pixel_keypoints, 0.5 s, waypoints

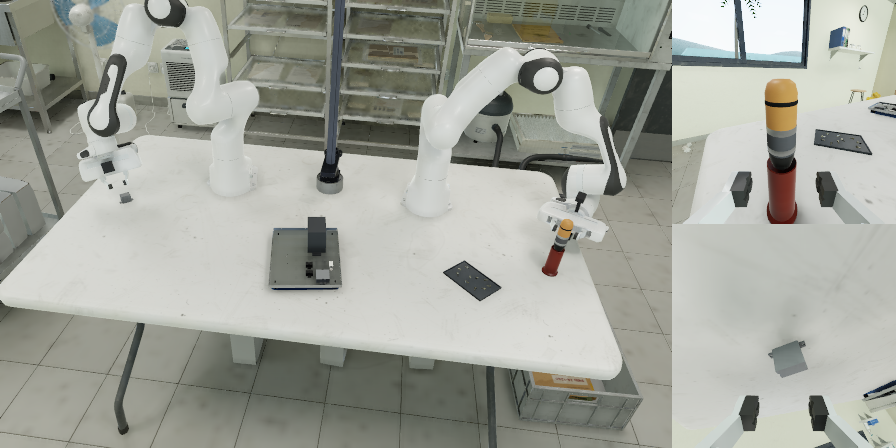R -758 -140 1822, 26 94 23, 95 -28 10, 42. L 700 24 1601, -58 43 -69, -81 -37 45, 54. Camera 1075, 4 -80 -60

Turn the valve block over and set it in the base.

R264394479269444502286442484 L737485500
